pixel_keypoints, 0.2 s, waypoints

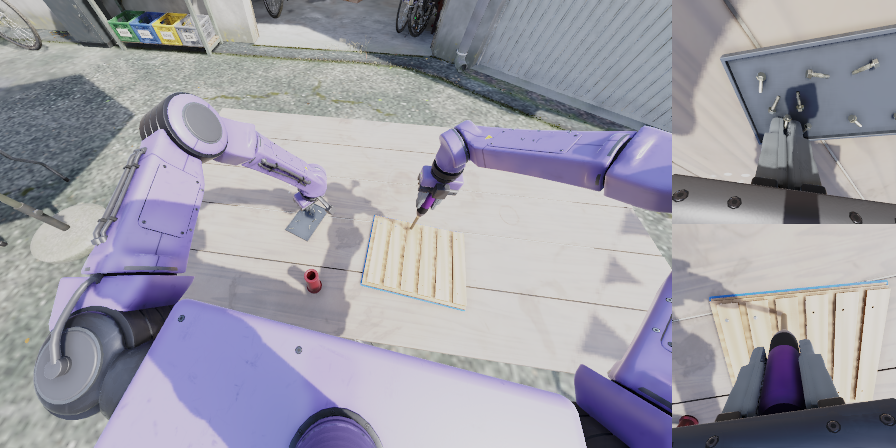R 262 -61 650, 0 51 86, 99 13 -8, 31. L -107 -66 832, -20 28 94, -76 56 -33, 4. Base. Camera 1465, 0 -50 -86

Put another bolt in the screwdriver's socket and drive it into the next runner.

R605424498582466498595468499 L473452500467477497475469502 B500500500
